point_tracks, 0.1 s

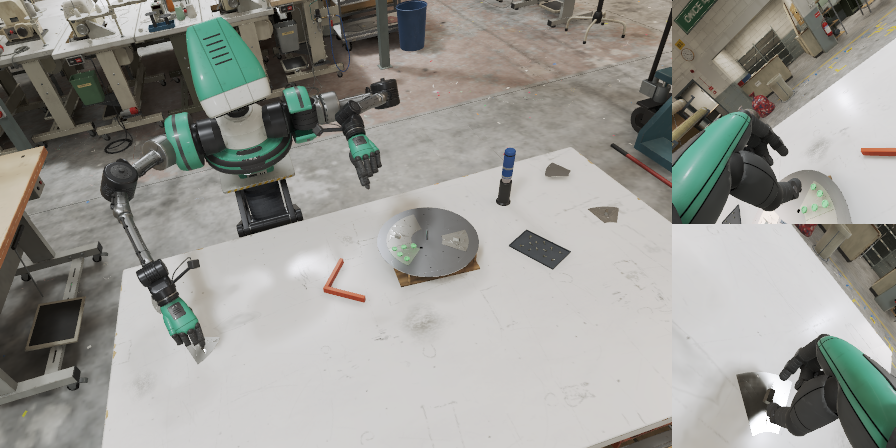R -380 315 1274, 12 74 66, 60 47 -65, 17, tips 15 24 124, 15 70 125, 6 43 74, -10 40 66, -21 39 60. L 83 -118 1329, 22 93 28, -18 -24 95, 18, tips 15 -24 125, 15 -70 126, 6 -43 74, -10 -40 66, -22 -39 60. Base. Camera 1064, -13 -74 -66
0: (182.3, 310.0, 1.196)
1: (194.4, 332.8, 1.287)
2: (199.9, 341.3, 1.262)
3: (0.015, 0.024, 0.124)
4: (0.015, 0.070, 0.125)
5: (0.006, 0.043, 0.074)
6: (-0.010, 0.040, 0.066)
7: (-0.021, 0.039, 0.060)
10: (355.2, 141.0, 1.295)
11: (362.4, 180.9, 1.347)
12: (365.6, 183.0, 1.311)
13: (0.015, -0.024, 0.125)
14: (0.015, -0.070, 0.126)
15: (0.006, -0.043, 0.074)
16: (-0.010, -0.040, 0.066)
17: (-0.022, -0.039, 0.060)
base: (0.000, 0.000, 0.000)

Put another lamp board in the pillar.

0: (183.3, 313.9, 1.203)
1: (195.2, 336.3, 1.294)
2: (200.7, 344.8, 1.270)
4: (0.015, 0.069, 0.125)
7: (-0.021, 0.039, 0.059)
10: (355.1, 141.0, 1.295)
11: (362.4, 181.0, 1.346)
12: (365.6, 183.0, 1.311)
15: (0.006, -0.043, 0.075)
17: (-0.022, -0.039, 0.059)
